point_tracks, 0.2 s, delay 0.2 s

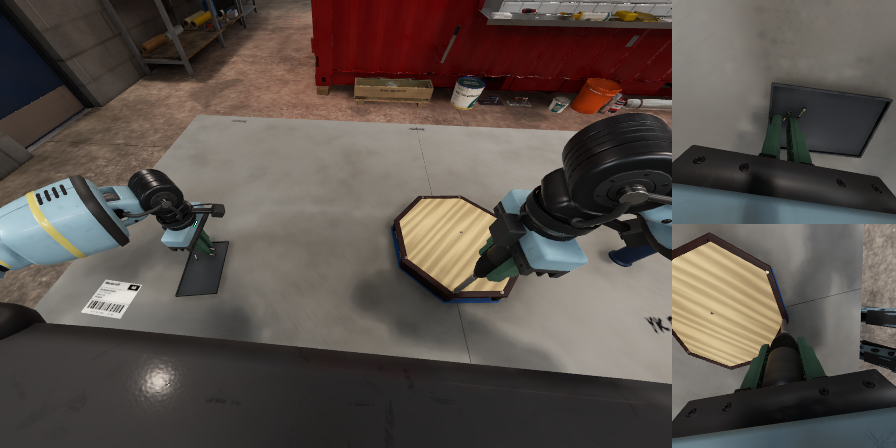R 265 66 380, 0 58 81, -9 81 -58, 36. L -349 62 602, -1 59 81, -2 81 -59, 10. Base. Head 5 54. Camera 539, 0 -59 -81
0: (545.5, 219.7, 0.282)
1: (486.4, 247.4, 0.396)
2: (497.0, 277.7, 0.363)
10: (180.8, 218.9, 0.505)
11: (203.3, 250.7, 0.594)
12: (207.2, 241.2, 0.611)
base: (0.000, 0.000, 0.000)
head: (0.086, 0.944)

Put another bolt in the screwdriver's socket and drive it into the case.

0: (546.1, 219.1, 0.281)
1: (489.9, 256.2, 0.385)
2: (493.7, 267.0, 0.373)
10: (182.7, 219.0, 0.507)
11: (205.5, 249.3, 0.597)
12: (208.1, 242.7, 0.610)
